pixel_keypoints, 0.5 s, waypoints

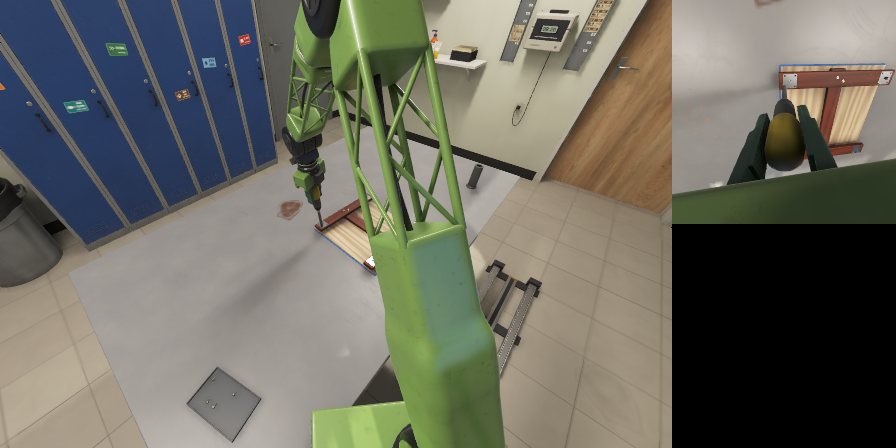R -72 -87 943, 10 65 75, 52 -68 52, 34. Base. Head -5 42. Camera 748, 0 -74 -67

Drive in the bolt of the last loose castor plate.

R477417509477465507484454502 B500500500 E501500
